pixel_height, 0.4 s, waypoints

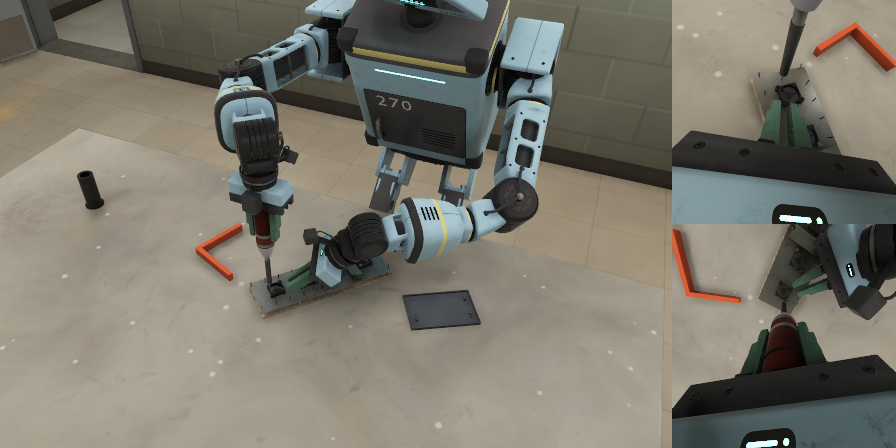R -143 718 845, -1 100 0, 91 1 -40, 36. L -94 867 851, -74 68 5, 7 0 100, 11. Base. Camera 921, 0 64 77, 100 0 0

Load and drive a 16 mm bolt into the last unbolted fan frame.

R265231202500500500490 L294282051500500500489 B500500500
